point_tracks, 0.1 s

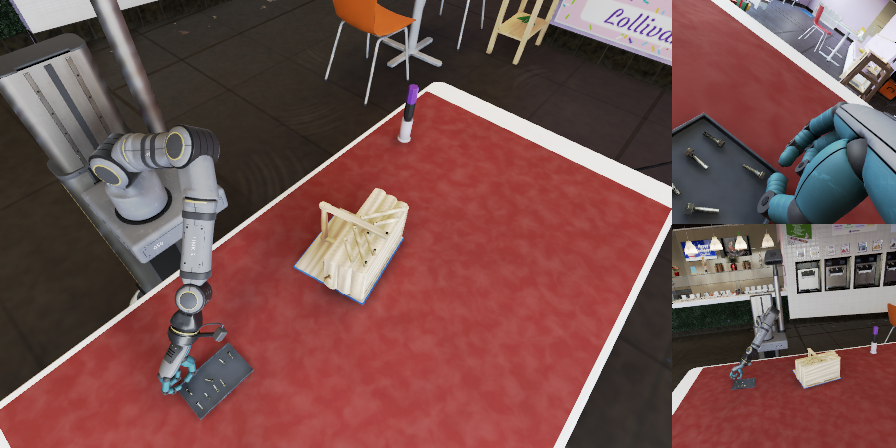R -343 362 887, 10 80 59, -62 51 -59, 3, tips 15 28 90, 15 51 91, 6 36 62. Base. Camera 946, 1 -61 -79
0: (164.0, 351.6, 0.816)
1: (187.1, 380.1, 0.894)
2: (178.4, 387.8, 0.881)
3: (0.015, 0.028, 0.090)
4: (0.015, 0.051, 0.091)
5: (0.006, 0.036, 0.062)
base: (0.000, 0.000, 0.000)

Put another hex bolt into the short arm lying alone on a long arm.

0: (164.3, 352.5, 0.816)
1: (187.5, 380.9, 0.894)
2: (178.8, 388.6, 0.880)
5: (0.005, 0.036, 0.062)
